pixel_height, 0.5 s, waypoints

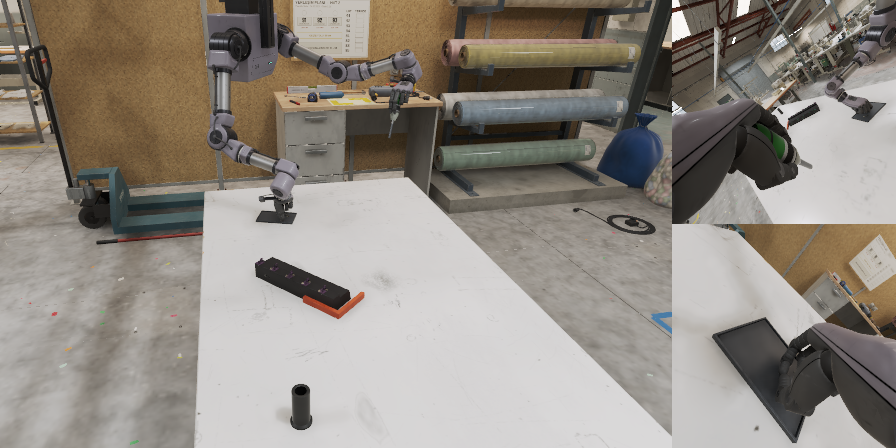R -204 830 1688, 8 99 8, -21 -6 98, 0, tips 15 40 108, 21 51 110, 5 43 69, -11 41 61, -27 38 55. L 250 452 1948, -17 92 -34, 37 38 85, 27, tips 14 -25 124, 22 -67 125, 5 -68 125, -12 -43 56, -28 -40 51. Base. Camera 831, 1 45 89, 100 -2 0

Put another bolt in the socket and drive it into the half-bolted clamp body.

R280217001500500500501t500498500i500502500m500500500r500500500l500500500 L393110380500500500485t503470489i500516496m499516493r500501500l500501501 B500500500
